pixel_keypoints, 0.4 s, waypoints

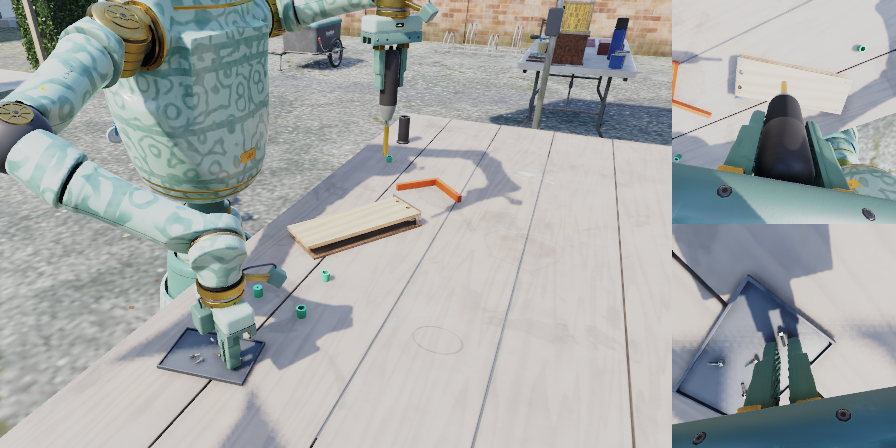R -167 211 772, -1 88 48, 59 39 -70, 9. L 106 -284 966, 0 88 48, -88 23 -42, 36. Base. Camera 577, 0 -88 -48

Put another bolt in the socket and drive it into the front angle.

R388611507391693508400711503 L555188499542287502561283497 B500500500
